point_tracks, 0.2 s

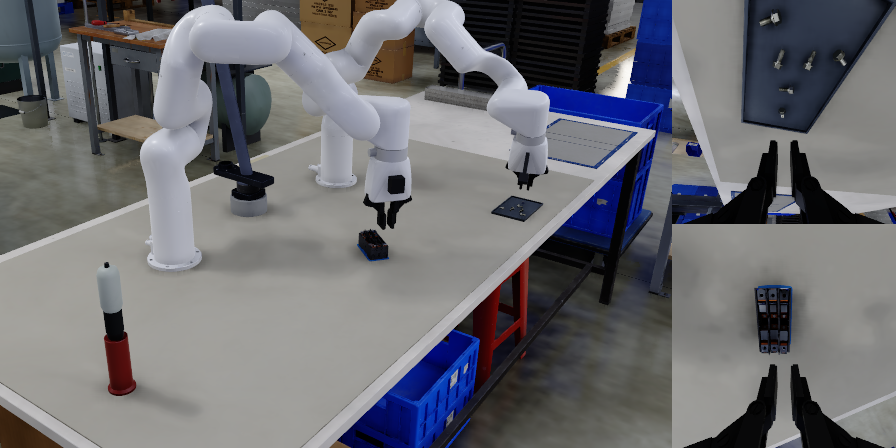R 119 -15 1681, -3 91 42, 95 -11 28, 14. L 536 -124 2030, 9 72 69, -94 -15 29, 13. Camera 788, 2 -91 -41
0: (388.7, 168.3, 1.630)
1: (378.9, 217.1, 1.676)
2: (392.5, 215.6, 1.685)
10: (528.5, 145.5, 1.948)
11: (518.6, 178.5, 2.035)
12: (530.6, 180.1, 2.026)

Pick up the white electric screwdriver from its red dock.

0: (388.7, 168.1, 1.630)
1: (378.9, 217.0, 1.676)
2: (392.5, 215.5, 1.685)
